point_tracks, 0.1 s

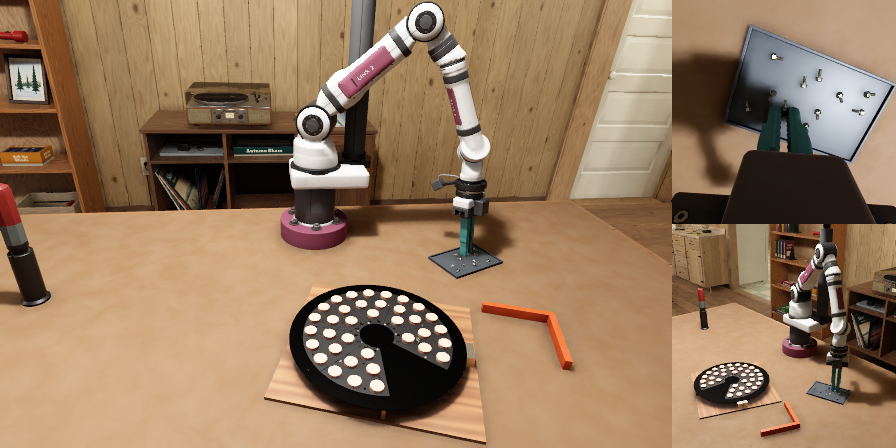R 312 62 1017, 5 93 37, -71 29 -64, 6. Camera 520, 4 -89 -46
0: (468.3, 201.5, 0.972)
1: (467.4, 246.9, 1.025)
2: (461.9, 250.5, 1.009)

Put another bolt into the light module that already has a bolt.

0: (468.7, 199.2, 0.969)
1: (467.2, 245.3, 1.020)
2: (463.0, 248.1, 1.007)
